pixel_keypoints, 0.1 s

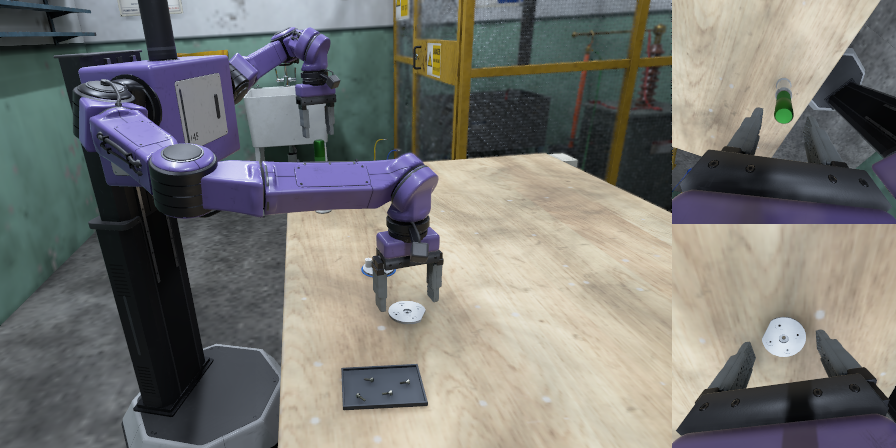R 124 128 806, 5 92 40, -97 14 -20, 86. L -48 -247 1230, 5 92 38, -92 19 -34, 58. Camera 469, -5 -92 -38

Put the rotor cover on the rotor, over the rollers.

R570517502596604500544617503
